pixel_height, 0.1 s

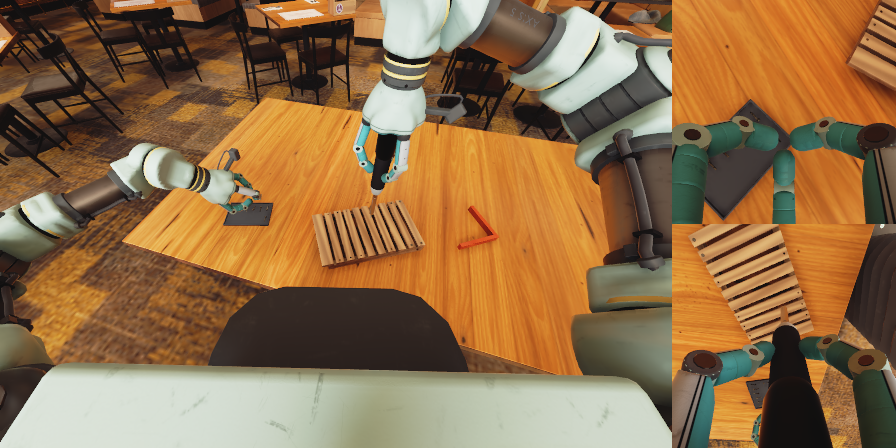R 86 284 338, -3 100 -1, -63 -3 -78, 22, tips 0 -17 146, 20 11 147, -16 8 147. L -237 482 442, 48 79 38, 86 -36 -36, 12, tips 0 14 132, 12 -7 133, -12 -7 133. Base. Camera 601, 0 81 58, 100 0 0

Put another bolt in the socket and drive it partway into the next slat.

R406179296500488500485t502517491i471484481m525490484 L248197100484456504501t500499500i500500500m500500500 B500500500
